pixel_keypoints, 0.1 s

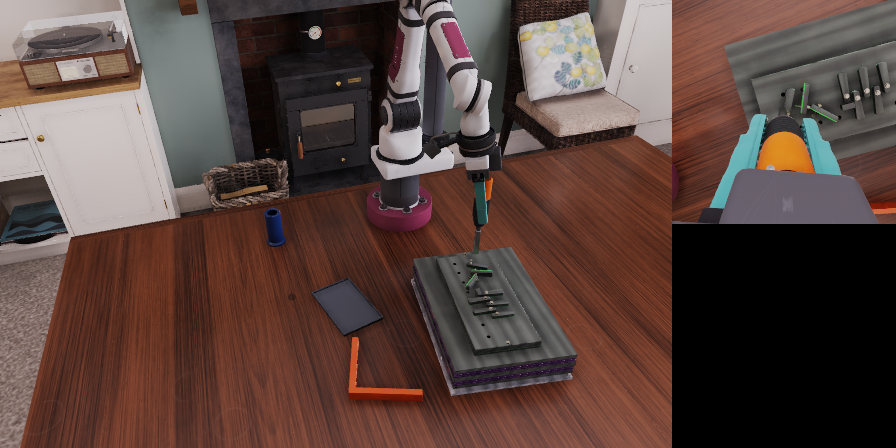R 288 -24 1066, 22 81 54, -22 58 -78, 30. Camera 1604, -5 -81 -59

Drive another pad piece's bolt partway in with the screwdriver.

R637404499642480488641488510
